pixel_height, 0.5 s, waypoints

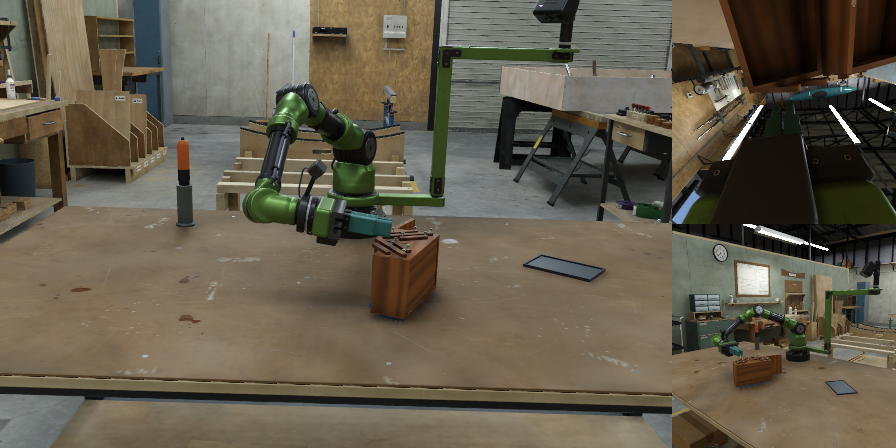R 93 316 1151, 99 13 -8, 8 0 100, 6. Camera 473, 1 26 97, 100 -3 0

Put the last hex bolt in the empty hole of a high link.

R382233150500500500494
